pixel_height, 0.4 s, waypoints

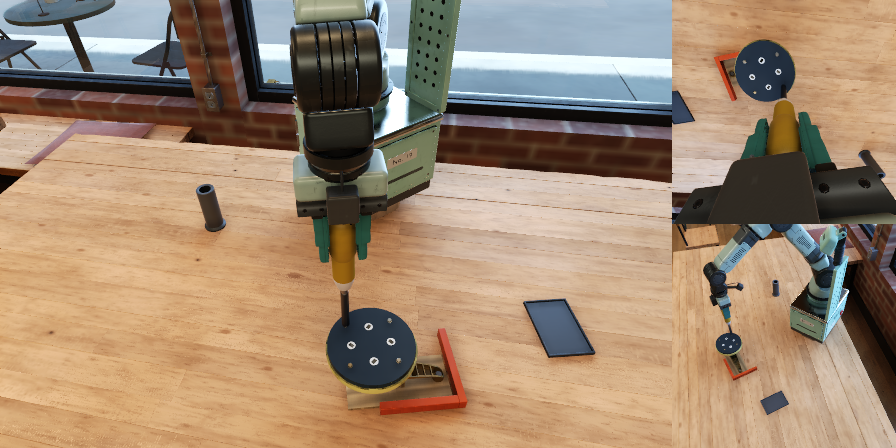R -6 376 375, 0 100 1, -100 0 -7, 35. Camera 667, -3 67 74, 100 4 0

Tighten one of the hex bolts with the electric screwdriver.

R342246292500500501465
